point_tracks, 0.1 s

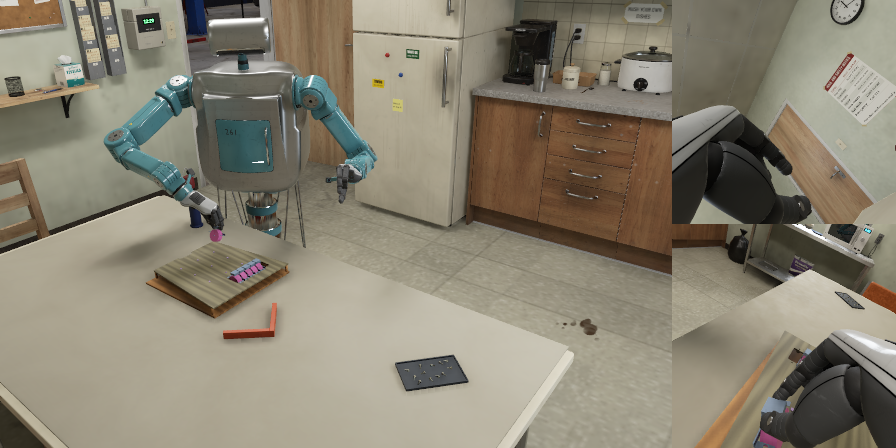R -381 6 1836, 24 74 63, 82 20 -54, 4, tips 15 34 124, 16 61 125, 7 45 63. L 13 -86 1672, -13 80 -58, 10 60 80, 14, tips 15 -26 124, 15 -68 125, 6 -44 74. Base. Camera 899, -3 -90 -43
0: (201.2, 196.2, 1.761)
1: (213.2, 224.2, 1.843)
2: (218.5, 225.7, 1.830)
3: (0.015, 0.034, 0.124)
4: (0.016, 0.061, 0.125)
5: (0.007, 0.045, 0.063)
10: (344.6, 163.0, 1.742)
11: (340.2, 197.2, 1.685)
12: (339.0, 189.7, 1.658)
13: (0.015, -0.026, 0.124)
14: (0.015, -0.068, 0.125)
15: (0.006, -0.044, 0.074)
base: (0.000, 0.000, 0.000)

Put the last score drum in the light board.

0: (197.3, 199.7, 1.755)
1: (213.7, 223.3, 1.847)
2: (218.0, 224.6, 1.836)
3: (0.017, 0.046, 0.120)
4: (0.018, 0.049, 0.121)
13: (0.015, -0.027, 0.124)
